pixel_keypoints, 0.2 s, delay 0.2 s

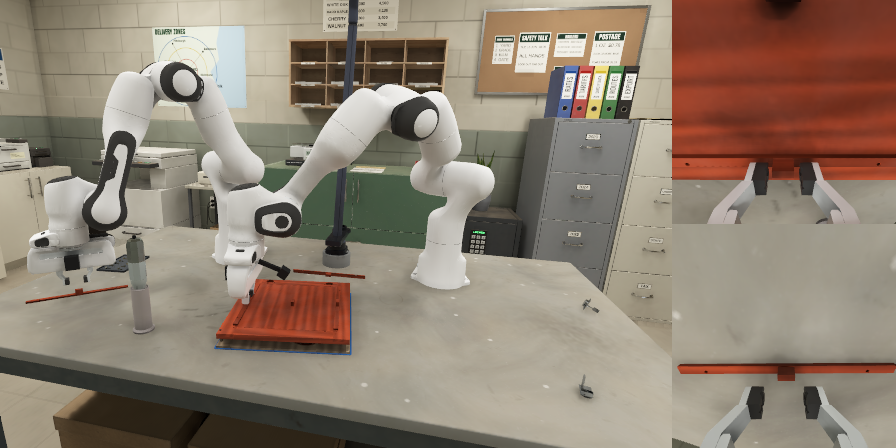R -728 155 1088, -3 97 25, 87 -10 48, 34. L -226 183 998, -3 97 25, -3 25 -97, 27. Camera 494, 3 -97 -25

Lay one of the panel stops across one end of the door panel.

R238532505232594505255589505 L417518487417592487421581488
